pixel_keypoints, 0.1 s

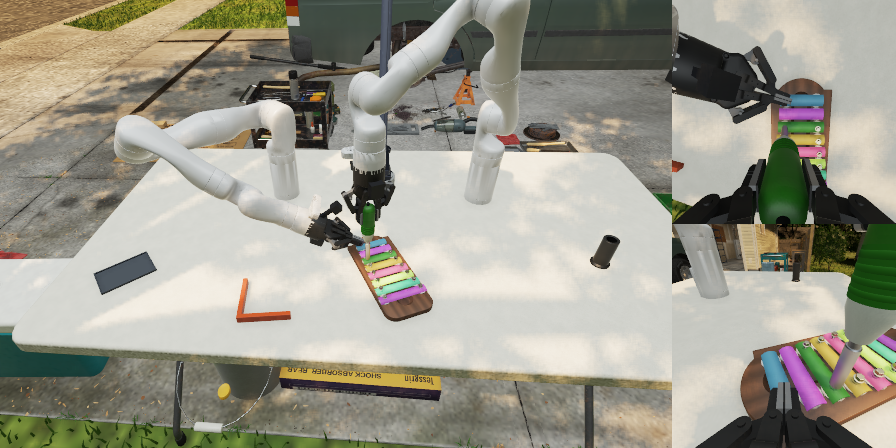R 55 46 1135, 90 34 26, -1 62 -78, 0. L 81 -26 1002, 3 78 63, 94 -23 24, 36. Camera 790, -3 -78 -62

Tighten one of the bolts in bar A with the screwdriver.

R480504502518522502518529502 L532426505539483503523489505
